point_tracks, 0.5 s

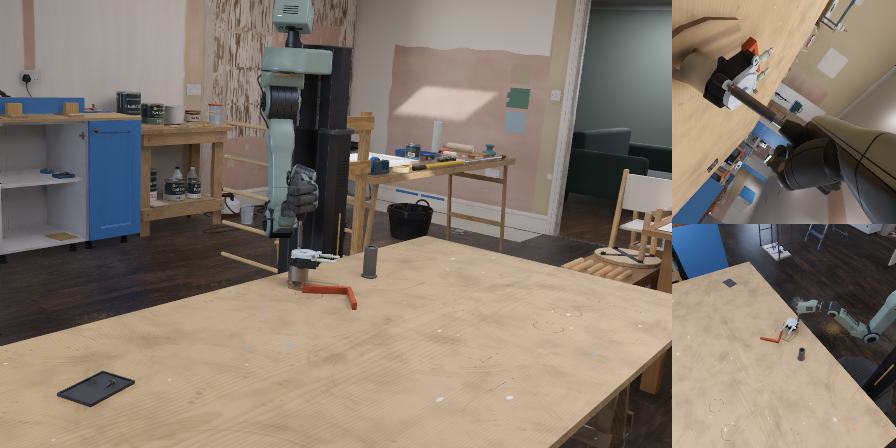R -146 -49 1951, -61 19 -76, 79 21 -58, 0, tips 44 75 124, 27 47 79, 7 46 79, -13 43 72. Base. Camera 615, 7 -97 -22
0: (309.1, 197.1, 2.043)
1: (277.5, 203.9, 1.957)
2: (283.0, 205.3, 1.945)
3: (0.044, 0.075, 0.124)
4: (0.027, 0.047, 0.079)
5: (0.007, 0.046, 0.079)
6: (-0.013, 0.043, 0.072)
base: (0.000, 0.000, 0.000)

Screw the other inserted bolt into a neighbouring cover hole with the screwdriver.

0: (304.2, 197.0, 2.047)
1: (284.0, 206.3, 1.941)
2: (290.9, 207.4, 1.935)
3: (0.043, 0.078, 0.122)
4: (0.028, 0.055, 0.068)
5: (0.007, 0.055, 0.073)
6: (-0.014, 0.052, 0.065)
